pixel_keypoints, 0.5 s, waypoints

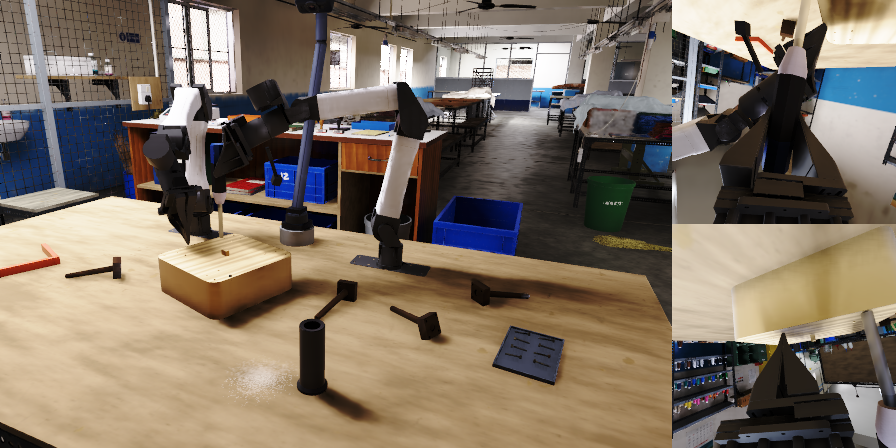R -344 36 1075, 43 83 -35, 80 -16 58, 0. L -275 -122 1088, -88 46 -10, 27 32 -91, 33. Camera 1220, 2 -95 -30

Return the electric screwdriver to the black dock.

R336459500347523500356520500 L428385499383422504382417495
